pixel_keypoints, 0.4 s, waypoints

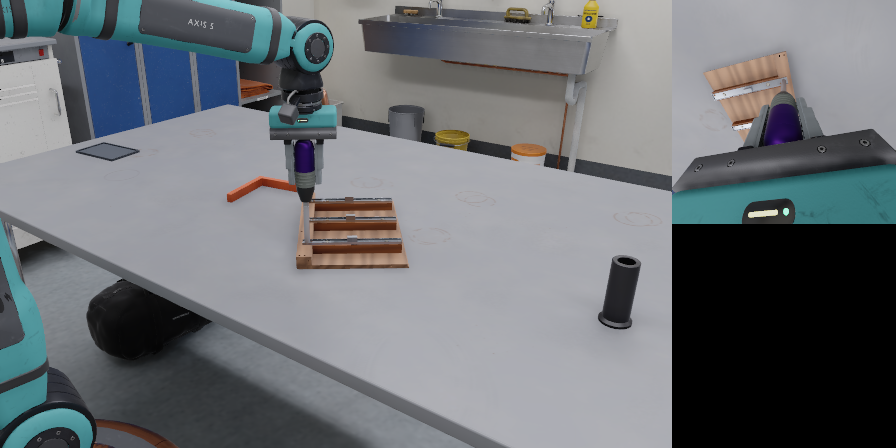R -54 -83 1106, 1 91 41, -100 1 0, 35. Base. Camera 526, -1 -91 -41

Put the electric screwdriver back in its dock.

R475325499478427500468425500
